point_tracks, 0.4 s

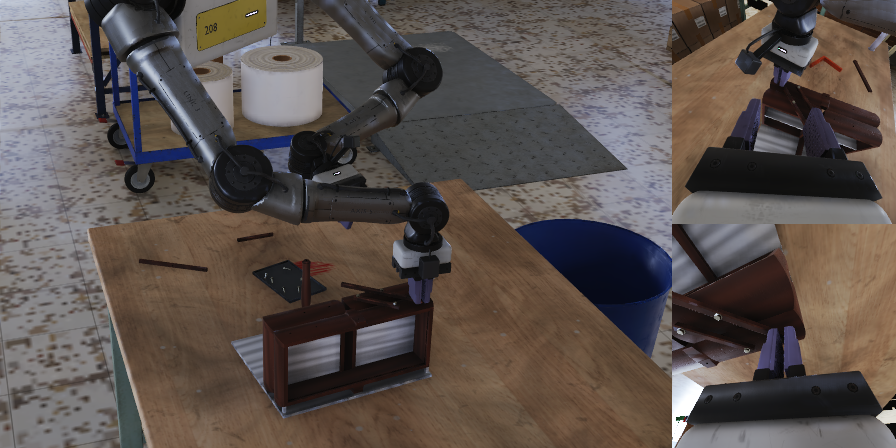R 153 126 1913, -2 89 46, 96 -11 25, 6. L 47 -20 1981, 59 66 -45, -76 29 -58, 54. Base. Camera 1174, 2 -89 -46
0: (422.3, 234.0, 1.858)
1: (411.8, 292.8, 1.910)
2: (425.2, 291.0, 1.916)
10: (322.2, 171.7, 2.036)
11: (344.7, 217.9, 1.960)
12: (374.1, 206.9, 2.003)
base: (0.000, 0.000, 0.000)

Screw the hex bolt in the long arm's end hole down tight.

0: (422.1, 234.1, 1.860)
1: (413.7, 290.1, 1.920)
2: (422.6, 293.8, 1.909)
